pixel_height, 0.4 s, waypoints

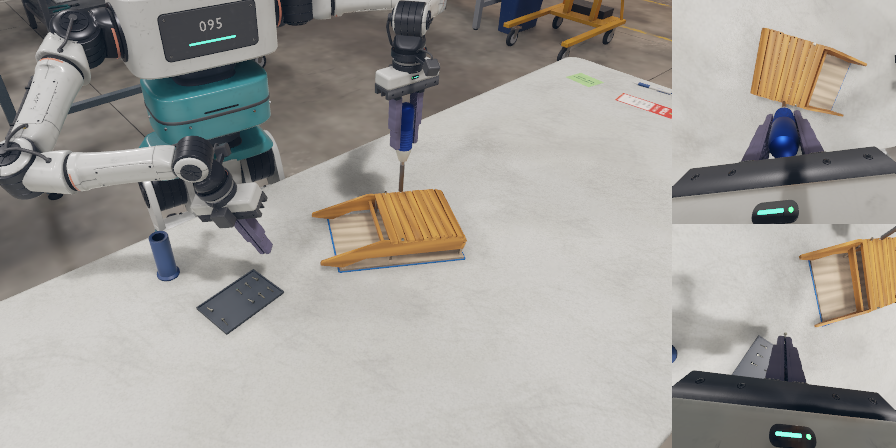R -148 724 816, 36 92 18, 91 -30 -27, 2. L 145 604 1028, 2 100 -1, -85 1 -53, 37. Base. Camera 809, 0 63 77, 100 0 0

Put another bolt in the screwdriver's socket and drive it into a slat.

R277227107536551497498 L403140202500500500490 B500500500
